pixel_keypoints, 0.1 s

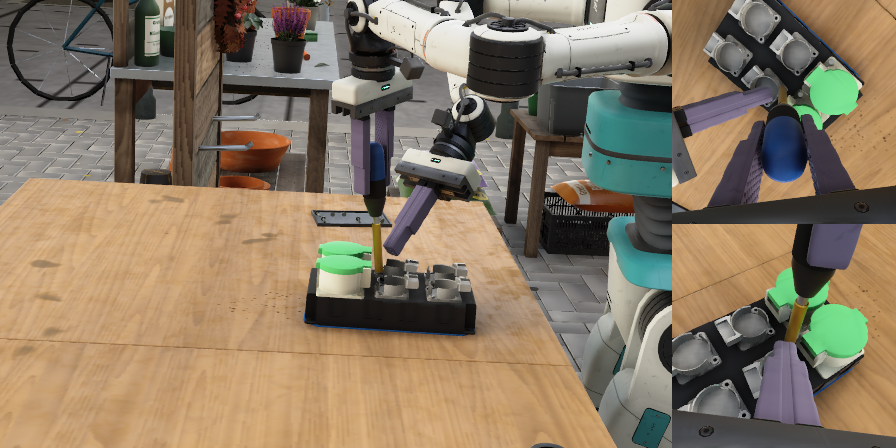R 90 33 1739, -51 79 -34, -75 -22 63, 0. L 55 -64 1683, 1 91 41, -68 30 -67, 36. Base. Camera 1363, 6 -96 -27

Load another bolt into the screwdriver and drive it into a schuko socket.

R594441500 L536320500526440502546426498 B500500500
